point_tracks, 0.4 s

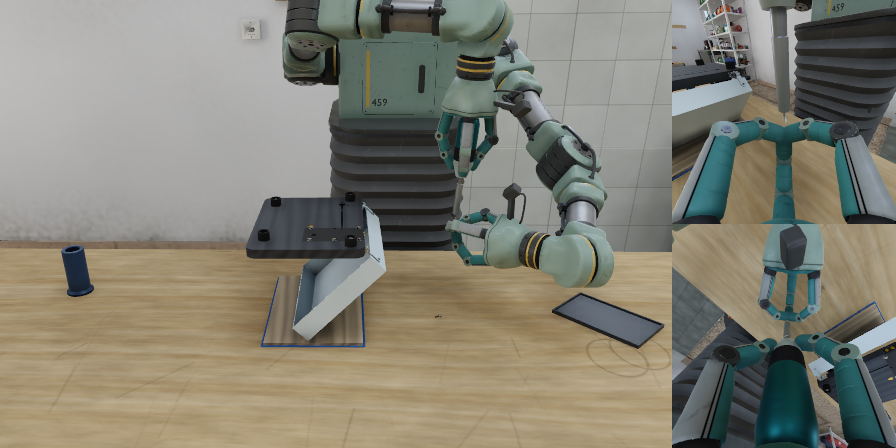R 218 -104 976, -2 89 46, -96 12 -26, 23, tips 0 -17 146, 21 10 146, -14 10 146. L 211 9 1027, -68 -20 71, 62 -67 41, 0, tips 0 7 132, 6 -3 131, -6 -4 131. Base. Camera 515, -1 -93 -37
0: (470.8, 93.4, 0.921)
1: (472.9, 161.5, 0.982)
2: (450.6, 163.7, 0.971)
3: (0.000, -0.017, 0.146)
4: (0.021, 0.010, 0.146)
5: (-0.014, 0.010, 0.146)
10: (510.7, 243.1, 0.943)
11: (454.2, 224.5, 1.032)
12: (448.3, 232.0, 1.023)
13: (0.000, 0.007, 0.132)
14: (0.006, -0.003, 0.131)
15: (-0.006, -0.004, 0.131)
base: (0.000, 0.000, 0.000)

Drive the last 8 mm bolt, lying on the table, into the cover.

0: (465.3, 83.2, 0.912)
1: (463.9, 153.1, 0.970)
2: (449.1, 154.4, 0.963)
3: (0.000, 0.009, 0.131)
4: (-0.012, -0.009, 0.123)
5: (0.016, -0.007, 0.122)
10: (507.7, 242.5, 0.950)
11: (451.7, 226.3, 1.040)
12: (445.9, 233.4, 1.032)
13: (0.000, 0.003, 0.129)
14: (0.000, 0.000, 0.127)
15: (0.000, -0.001, 0.127)
